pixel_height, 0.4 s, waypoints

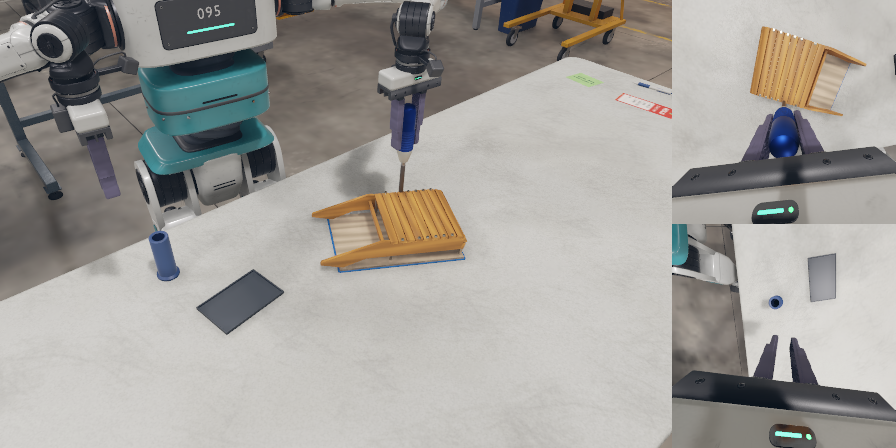R -393 538 765, 0 100 0, 51 0 -86, 22. L 148 605 1029, 0 100 -1, -85 0 -53, 37. Base. Camera 809, 0 63 77, 100 0 0

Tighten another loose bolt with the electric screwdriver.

R109185271 L404140201500500500490 B500500500
